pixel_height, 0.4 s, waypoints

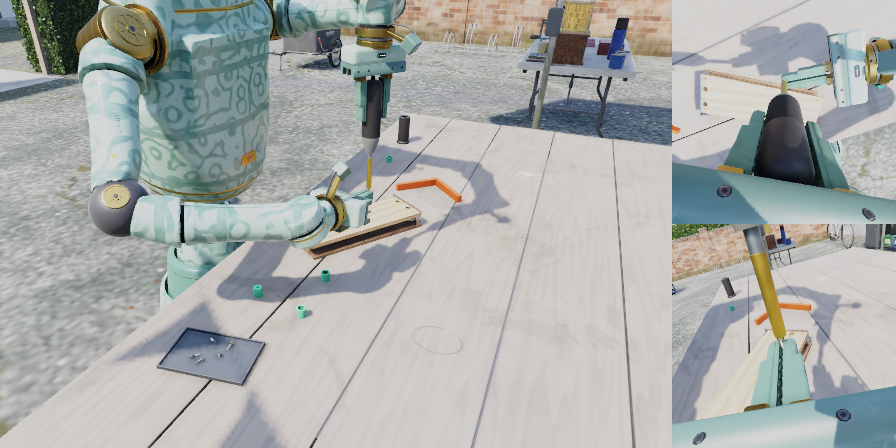R 61 424 894, 55 15 82, 83 -1 -56, 2. L 67 254 902, 0 100 0, -87 0 -49, 36. Base. Camera 577, 0 48 88, 100 0 0

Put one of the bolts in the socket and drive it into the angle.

R365195153500500500498 L370114317500500500490 B500500500
